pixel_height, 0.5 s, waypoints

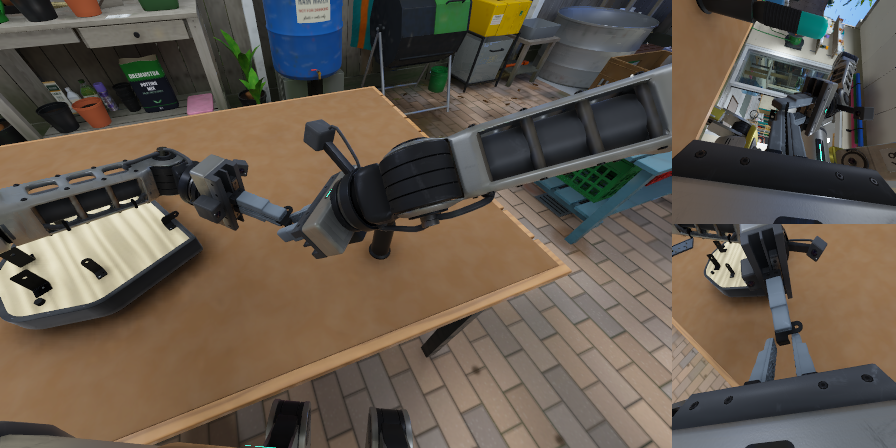R -64 298 245, -67 68 30, 41 1 91, 23. L -88 291 261, 91 6 -40, 6 -100 -2, 1. Base. Head 4 50. Camera 482, 0 77 64, 100 0 0

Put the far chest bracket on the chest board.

R303220204 L271215192502500503499 B500500500 E499500
